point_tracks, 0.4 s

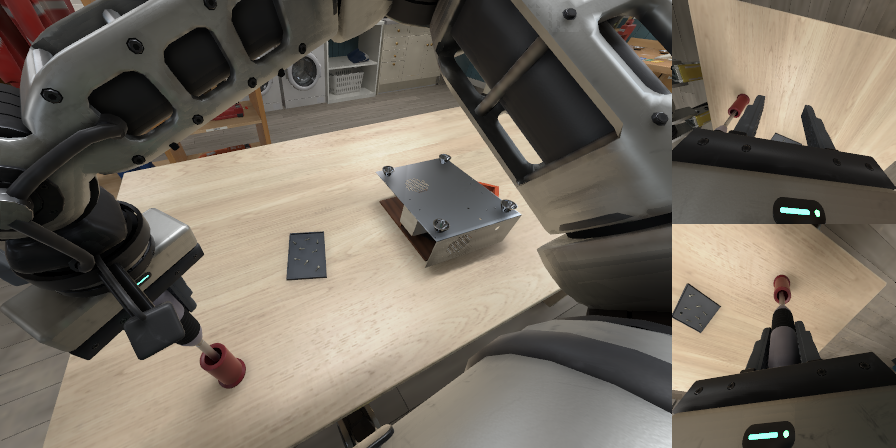R -189 106 275, -12 66 74, -44 64 -63, 31. L -367 36 291, 0 71 71, -37 -66 65, 52. Base. Head -27 45. Camera 500, 0 -71 -71
0: (107.4, 258.6, 0.185)
1: (187.4, 297.6, 0.291)
2: (148.2, 337.4, 0.258)
10: (-94.3, 166.6, 0.205)
11: (43.7, 232.7, 0.314)
12: (16.4, 277.4, 0.267)
base: (0.000, 0.000, 0.000)
head: (-0.479, 0.787)

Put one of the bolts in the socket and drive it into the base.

0: (96.7, 172.4, 0.158)
1: (181.2, 260.2, 0.254)
2: (161.4, 273.6, 0.242)
10: (-94.7, 166.7, 0.205)
11: (43.4, 232.7, 0.314)
12: (16.3, 277.5, 0.267)
